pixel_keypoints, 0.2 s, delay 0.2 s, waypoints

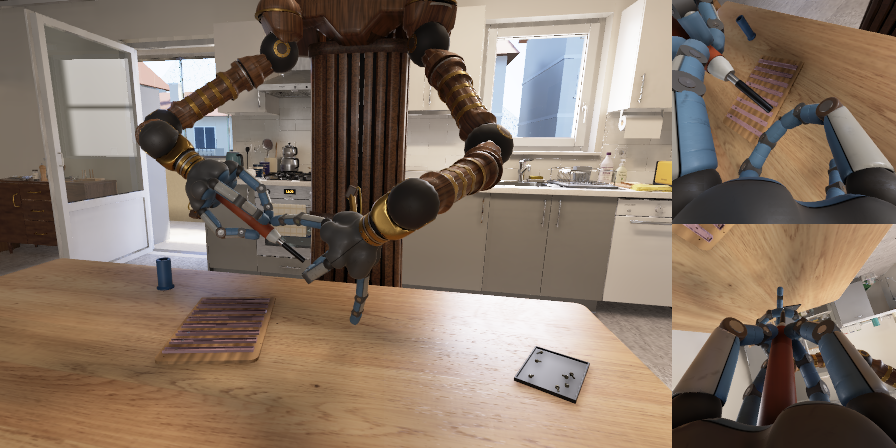R -157 -1 796, 77 63 -5, 63 -76 15, 20, tips 0 -25 178, 20 -6 178, 7 15 177, -16 9 175. L -48 94 789, -61 45 66, 51 -42 75, 0, tips 0 8 163, 125 0 172, 0 -7 163, -135 0 166. Base. Camera 408, 1 -98 -20

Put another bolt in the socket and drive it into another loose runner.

R384444500422505502431492499t500528482i459505470m494463472r532490476 L507525503475557503469564503t500500499i515500490m500501499r495500496 B500500500
